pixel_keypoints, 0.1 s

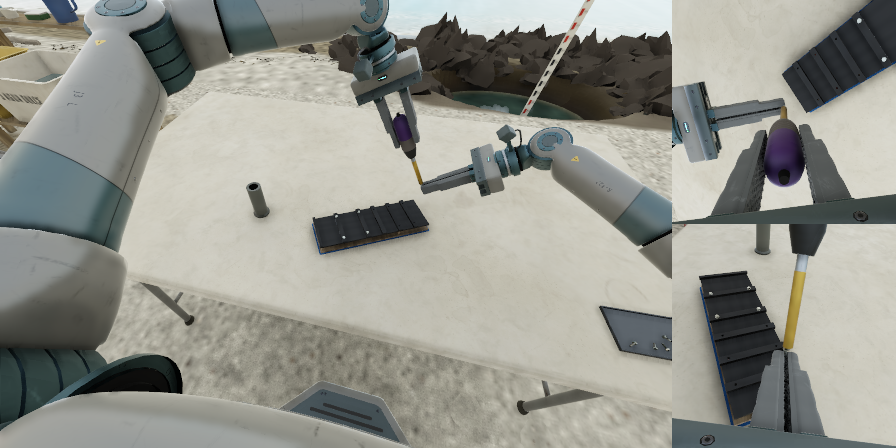R 240 -97 683, -80 23 56, 22 -75 63, 2. L 162 -197 593, 46 63 62, -86 14 49, 33. Base. Head 14 50. Camera 1335, 0 -64 -77

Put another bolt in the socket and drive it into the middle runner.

R637419495588447492588436499 L552297501564374486573370513 B500500500 E499500
